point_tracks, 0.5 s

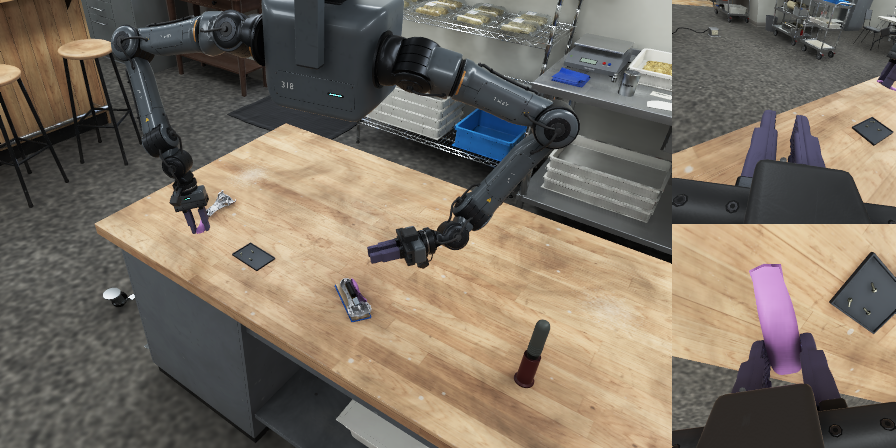R -411 10 1624, 20 87 45, 98 -22 -2, 30. L 95 77 1352, -97 23 -7, -20 -59 79, 16. Base. Camera 1077, 2 -81 -59
0: (186.6, 190.6, 1.570)
1: (191.5, 228.0, 1.625)
2: (207.5, 224.4, 1.623)
10: (418.4, 242.2, 1.361)
11: (371.0, 248.8, 1.367)
12: (374.6, 257.9, 1.338)
base: (0.000, 0.000, 0.000)

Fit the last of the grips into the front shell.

0: (206.4, 197.3, 1.543)
1: (221.0, 235.1, 1.586)
2: (230.8, 232.3, 1.556)
10: (389.0, 238.2, 1.413)
11: (344.0, 235.8, 1.391)
12: (348.1, 243.7, 1.361)
